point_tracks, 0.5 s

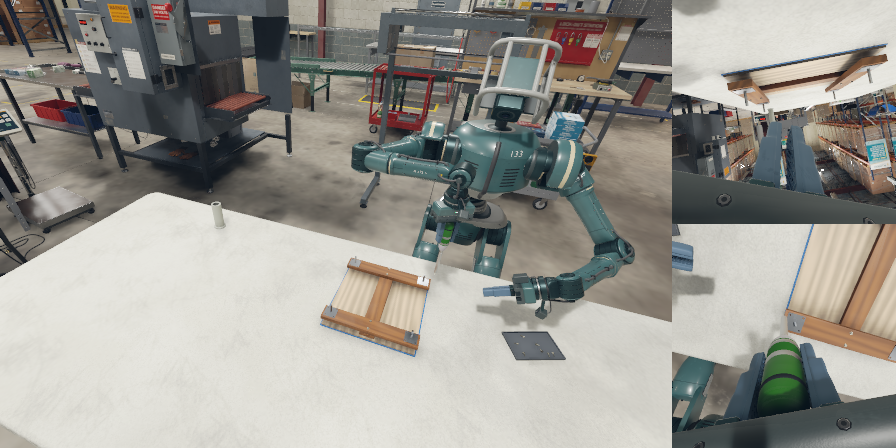R 335 42 1000, -4 83 55, -99 6 -16, 31. L 460 207 991, -89 16 44, -42 14 -90, 7. Base. Camera 1595, 4 -82 -56
0: (453.5, 202.9, 0.934)
1: (451.8, 236.2, 1.004)
2: (436.3, 237.3, 0.996)
10: (531.7, 288.1, 0.939)
11: (486.3, 292.5, 0.979)
12: (486.3, 289.6, 1.003)
base: (0.000, 0.000, 0.000)

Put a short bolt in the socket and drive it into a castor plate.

0: (444.4, 213.7, 0.970)
1: (438.7, 245.3, 1.039)
2: (432.8, 245.8, 1.035)
10: (542.7, 287.5, 0.914)
11: (497.1, 296.8, 0.968)
12: (499.8, 298.6, 0.988)
